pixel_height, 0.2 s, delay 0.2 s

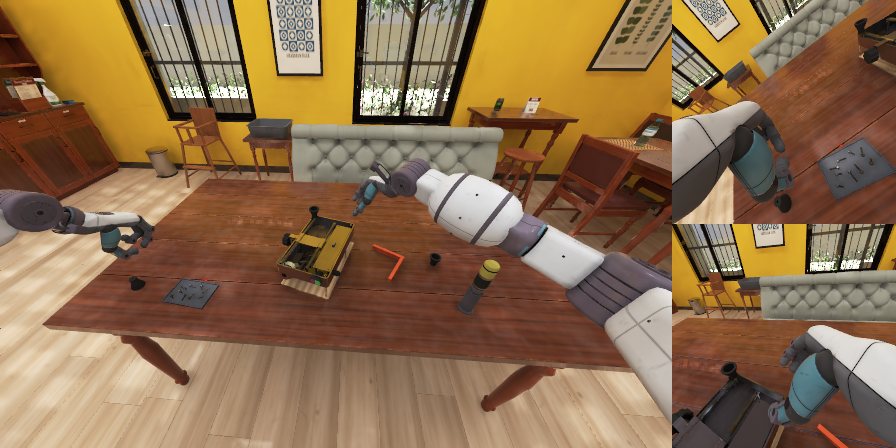R 80 450 689, -57 82 6, 15 3 99, 68, tips 21 14 153, 33 103 155, 9 102 154. L -593 480 486, 0 100 0, -17 0 -98, 1, tips 24 -42 133, 27 -74 135, 9 -54 93. Base. Head 0 38. Camera 661, 0 62 79, 100 0 0

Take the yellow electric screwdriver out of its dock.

R381208221495507488494t500502500i500494500m500496501 L139249181500500500499t500500499i500500500m500500500 B500500500 E499501
